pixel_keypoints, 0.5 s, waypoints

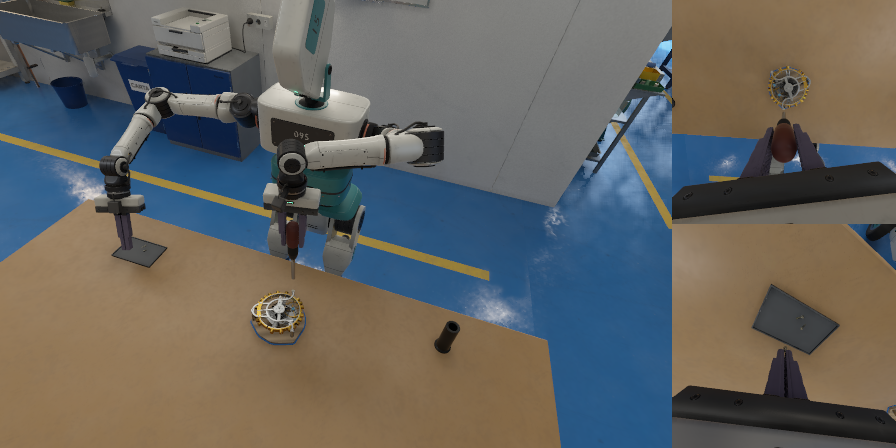R -681 71 1156, -4 95 31, 99 0 10, 2. L -114 44 938, -7 73 68, -99 -12 2, 35. Base. Camera 954, 7 -73 -68

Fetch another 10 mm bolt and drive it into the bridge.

R288472488289526486299526489 L456470496448520496465523497 B500500500
